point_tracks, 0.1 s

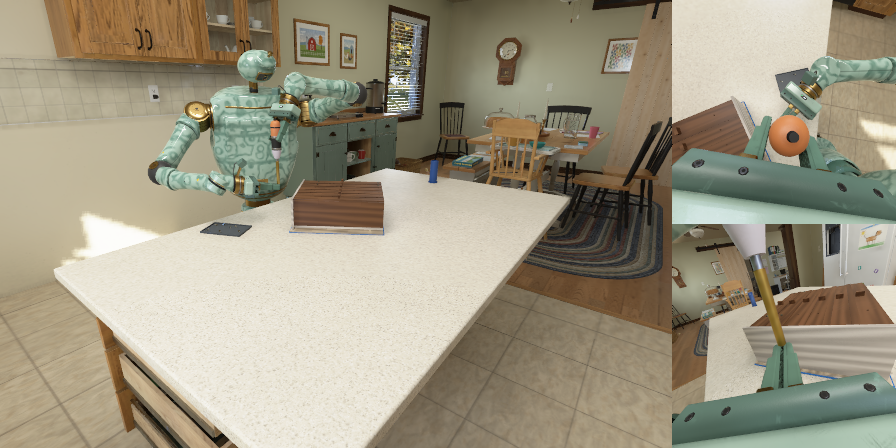R -222 -138 1392, 92 2 38, 36 33 -87, 2. L -215 -306 1333, -34 94 -7, -75 -22 62, 35. Base. Camera 1240, 0 -94 -35
0: (242.2, 183.8, 1.346)
1: (274.5, 185.0, 1.402)
2: (275.8, 186.4, 1.382)
10: (286.0, 105.7, 1.341)
11: (269.3, 136.0, 1.350)
12: (279.5, 137.3, 1.316)
base: (0.000, 0.000, 0.000)

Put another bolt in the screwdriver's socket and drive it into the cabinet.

0: (242.3, 183.8, 1.346)
1: (274.6, 184.6, 1.402)
2: (276.0, 186.1, 1.382)
10: (286.1, 106.4, 1.343)
11: (272.3, 137.0, 1.340)
12: (276.0, 137.5, 1.328)
